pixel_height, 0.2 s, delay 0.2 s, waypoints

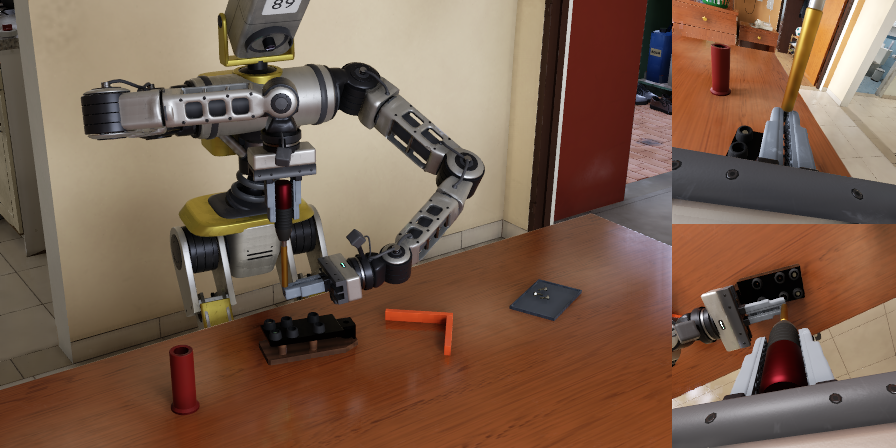R -95 646 1597, 0 100 0, -95 0 -31, 32. L -87 802 1602, -94 12 -31, -32 0 95, 4. Base. Camera 916, 0 39 92, 100 0 0

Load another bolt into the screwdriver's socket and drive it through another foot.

R282215265500499500490 L289289115500500500502 B500500500
